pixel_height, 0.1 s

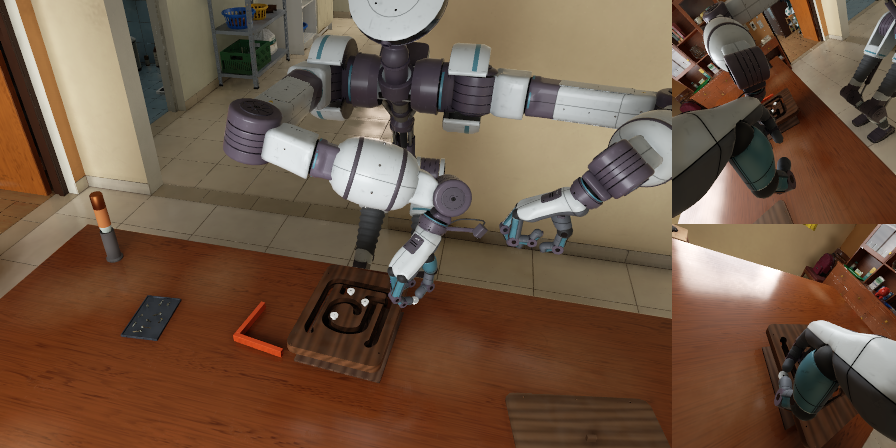R 158 827 912, 7 100 0, -87 6 -50, 2, tips 24 41 133, 27 72 136, 9 55 81. L 401 698 921, 0 100 0, 96 0 -29, 16, tips 24 -33 133, 26 -84 135, 9 -55 93. Base. Camera 971, -1 56 83, 100 2 0

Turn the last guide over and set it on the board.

R403301141500501505498t501504498i500497498m500500501 L530249273500500500501t500500500i500500500m500500500 B500500500
